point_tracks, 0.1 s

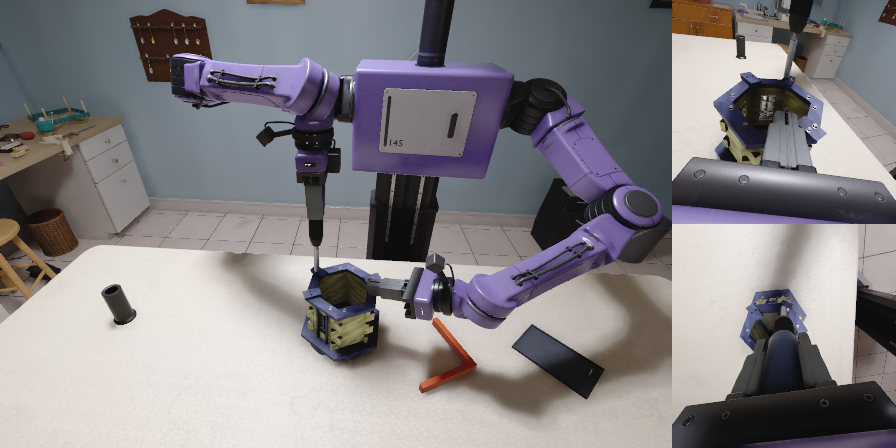R -37 -32 612, 1 83 56, 8 -55 83, 34. L 79 129 655, -88 -2 47, 42 -50 76, 2. Base. Camera 620, 1 -83 -56
0: (312.7, 145.7, 0.546)
1: (313.6, 213.6, 0.590)
2: (317.2, 199.2, 0.635)
10: (433.6, 293.4, 0.598)
11: (375.2, 282.6, 0.663)
12: (371.6, 289.6, 0.646)
base: (0.000, 0.000, 0.000)

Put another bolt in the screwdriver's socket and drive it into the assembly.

0: (312.7, 148.7, 0.548)
1: (314.5, 214.9, 0.596)
2: (317.5, 202.9, 0.633)
10: (433.8, 294.1, 0.598)
11: (375.6, 283.2, 0.664)
12: (371.8, 290.7, 0.646)
